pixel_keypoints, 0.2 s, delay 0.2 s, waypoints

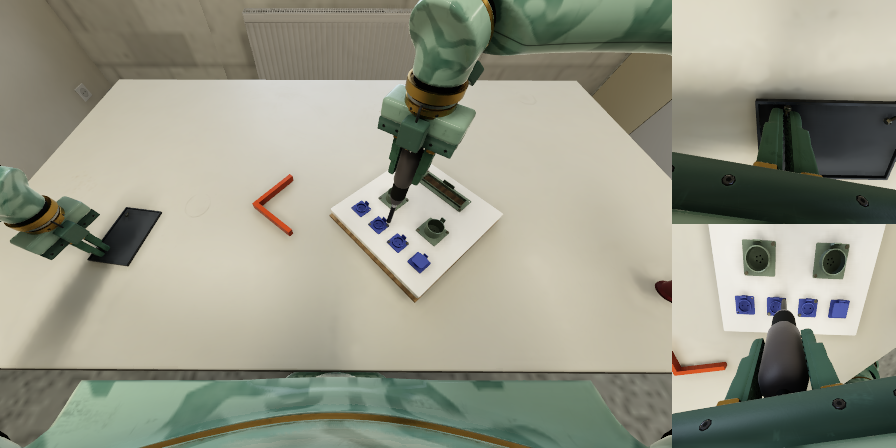R 119 -90 412, 0 53 85, 82 49 -30, 34. L -536 57 551, 0 53 85, 34 -80 50, 5. Base. Head 0 58. Camera 513, 0 -53 -85

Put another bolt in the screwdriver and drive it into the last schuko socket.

R592319496563415486574423511 L211493501270527504259545497 B500500500 E501500
